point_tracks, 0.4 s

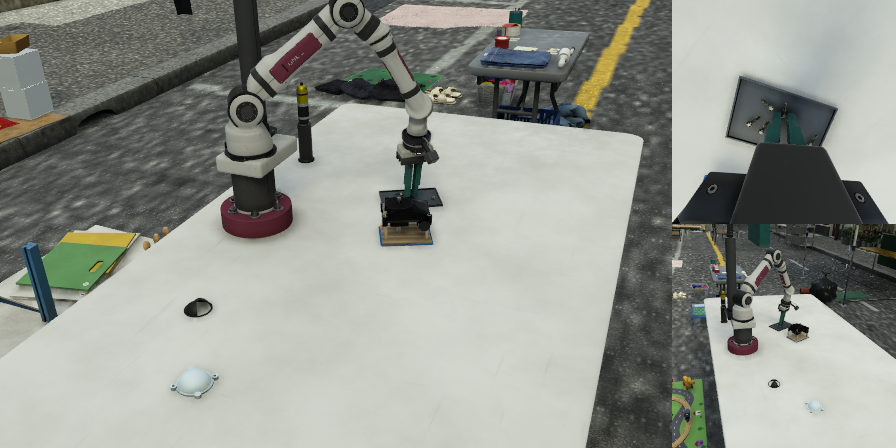R 189 -80 1738, -2 79 61, 96 -16 23, 8. Camera 1535, -4 -88 -47
0: (413.9, 150.8, 1.665)
1: (404.6, 192.3, 1.735)
2: (415.1, 190.6, 1.741)

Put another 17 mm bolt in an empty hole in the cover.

0: (414.1, 147.0, 1.659)
1: (405.5, 188.7, 1.729)
2: (413.0, 187.6, 1.734)
